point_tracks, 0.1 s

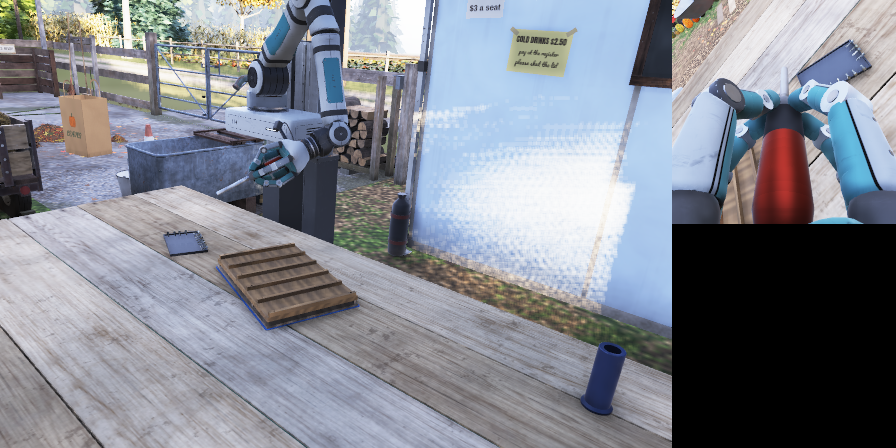R -212 -135 1300, -85 46 -25, 30 82 48, 21, tips 0 -19 146, 18 -6 146, 11 15 145, -11 15 145, -18 -6 146. Base. Camera 1293, 5 -94 -34
0: (295.0, 153.9, 1.331)
1: (253.1, 166.1, 1.290)
2: (259.0, 179.6, 1.310)
3: (0.000, -0.019, 0.146)
4: (0.018, -0.006, 0.146)
5: (0.011, 0.015, 0.145)
6: (-0.011, 0.015, 0.145)
7: (-0.018, -0.006, 0.146)
base: (0.000, 0.000, 0.000)

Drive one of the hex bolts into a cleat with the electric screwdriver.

0: (295.0, 166.5, 1.343)
1: (254.6, 181.1, 1.306)
2: (258.2, 189.5, 1.319)
3: (0.000, 0.004, 0.130)
4: (-0.014, 0.002, 0.122)
5: (-0.006, -0.007, 0.127)
6: (0.008, -0.013, 0.121)
7: (0.014, 0.002, 0.123)
